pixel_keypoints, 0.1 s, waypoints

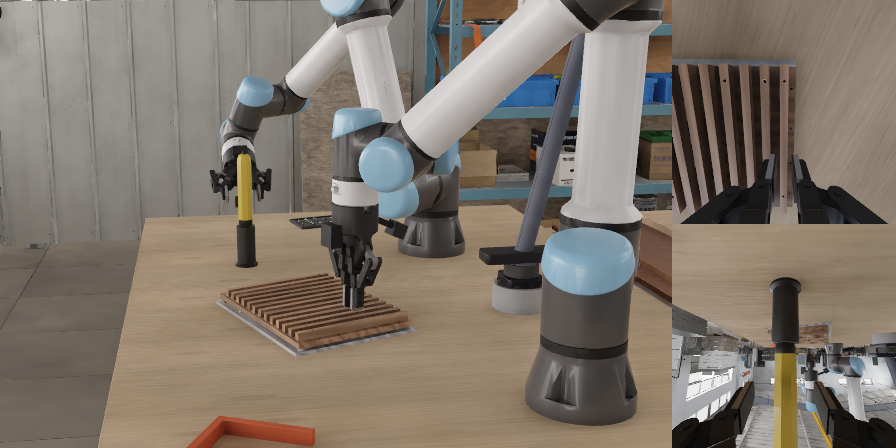R -199 -65 2012, 14 55 -83, 99 -3 15, 62. L 28 112 1527, -2 98 21, 51 18 -84, 16. Camera 539, 0 -97 -23

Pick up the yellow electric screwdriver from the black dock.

R405419491390463491428461491 L518494500
